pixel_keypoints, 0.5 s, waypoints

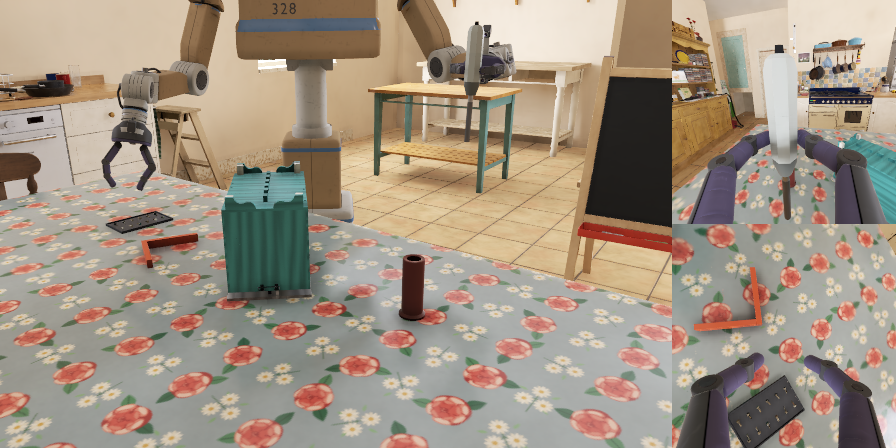R -507 -100 1345, -9 99 -8, -96 -11 -27, 46, tips 0 -31 146, 0 31 147. L 278 -312 1126, -43 30 -85, -90 -13 41, 23, tips 0 20 145, 0 -19 146. Base. Camera 494, -1 -94 -33

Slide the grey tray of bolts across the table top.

R283399536289472532266466564t500500500i500500500 L647264500628269497642269503t500474488i500539478
